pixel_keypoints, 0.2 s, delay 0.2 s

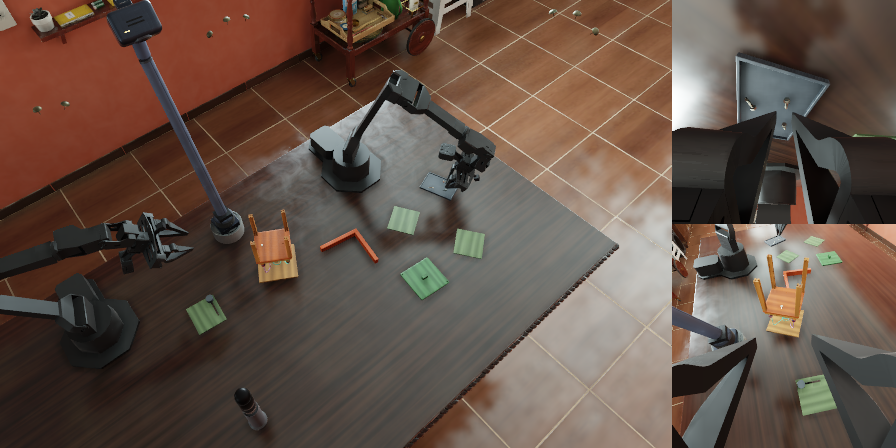R -384 46 1265, 71 9 70, 42 74 -53, 50. L 370 -133 1640, -41 41 82, -29 79 -54, 14. Camera 1317, -3 -57 -82

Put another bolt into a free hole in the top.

R304520500346512498354539502 L632416506609447507610439503
